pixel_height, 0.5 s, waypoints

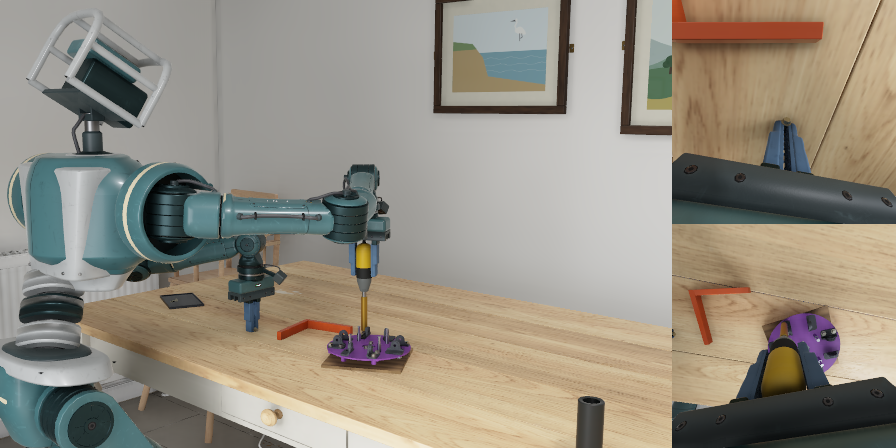R 63 363 1763, 1 100 2, 95 -1 -32, 36. L -205 530 1897, 0 100 1, -68 0 -73, 4. Base. Camera 543, 0 14 99, 100 0 0

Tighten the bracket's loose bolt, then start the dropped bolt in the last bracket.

R363274170500500500464 L251326012500500500496 B500500500
